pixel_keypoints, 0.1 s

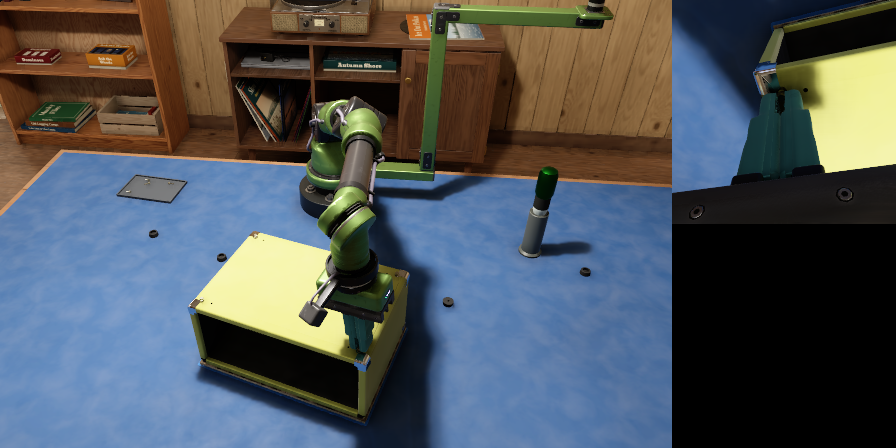R 37 168 845, 11 79 61, -89 -19 41, 5. Camera 814, -1 -79 -61

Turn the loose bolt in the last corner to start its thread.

R518581499536675495512665503
